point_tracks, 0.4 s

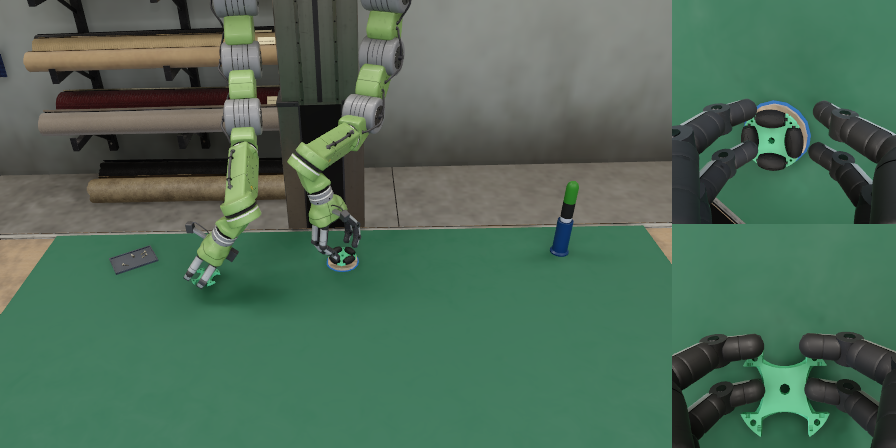R -353 129 1526, -53 64 56, 19 -55 81, 22, tips 18 -20 129, 18 18 128, -18 22 129, -18 -22 129. L 13 58 1513, 31 80 52, -77 53 -36, 41, tips 18 29 147, 18 -28 147, -18 -29 147, -18 28 147. Base. Camera 963, -3 -83 -55
0: (216.3, 244.3, 1.459)
1: (193.5, 278.8, 1.509)
2: (199.8, 268.6, 1.543)
3: (0.018, -0.020, 0.129)
4: (0.018, 0.018, 0.128)
5: (-0.018, 0.022, 0.129)
6: (-0.018, -0.022, 0.129)
10: (325.1, 207.2, 1.451)
11: (330.8, 252.4, 1.502)
12: (349.3, 239.3, 1.524)
13: (0.018, 0.029, 0.147)
14: (0.018, -0.028, 0.147)
15: (-0.018, -0.029, 0.147)
16: (-0.018, 0.028, 0.147)
base: (0.000, 0.000, 0.000)

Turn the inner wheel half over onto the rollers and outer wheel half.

0: (211.6, 236.5, 1.446)
1: (181.0, 270.5, 1.477)
2: (182.7, 259.1, 1.510)
5: (-0.018, 0.018, 0.128)
6: (-0.018, -0.018, 0.128)
10: (322.1, 193.4, 1.364)
11: (314.6, 243.1, 1.418)
12: (344.4, 224.5, 1.458)
13: (0.018, 0.046, 0.147)
14: (0.018, -0.047, 0.147)
15: (-0.018, -0.046, 0.147)
16: (-0.018, 0.046, 0.147)
